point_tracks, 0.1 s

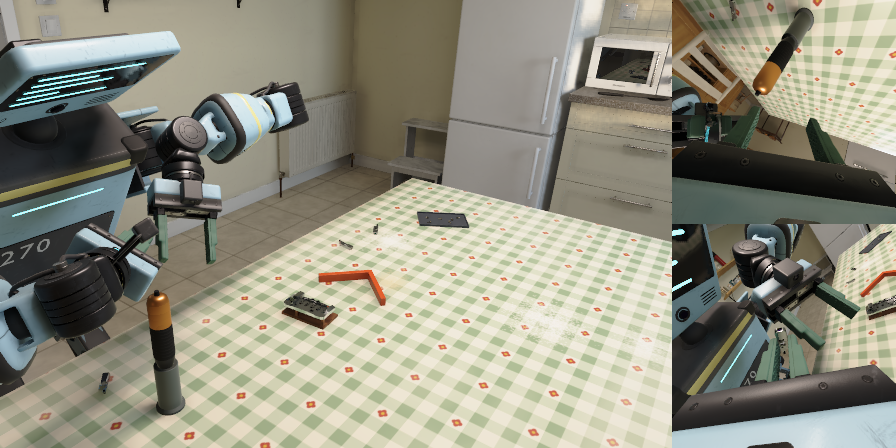R -300 23 826, 0 -30 95, 84 52 17, 13. L -237 49 868, 15 92 -36, 84 7 53, 66. Base. Camera 1429, 3 -91 -41
0: (106.2, 268.0, 0.711)
1: (128.0, 232.2, 0.823)
2: (147.4, 243.4, 0.829)
10: (183.1, 186.6, 0.911)
11: (212.5, 255.0, 0.891)
12: (159.5, 252.7, 0.845)
base: (0.000, 0.000, 0.000)

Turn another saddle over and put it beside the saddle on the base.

0: (105.4, 278.4, 0.702)
1: (127.1, 236.7, 0.811)
2: (143.3, 248.5, 0.818)
10: (180.2, 183.8, 0.906)
11: (208.7, 251.8, 0.878)
12: (153.0, 250.9, 0.844)
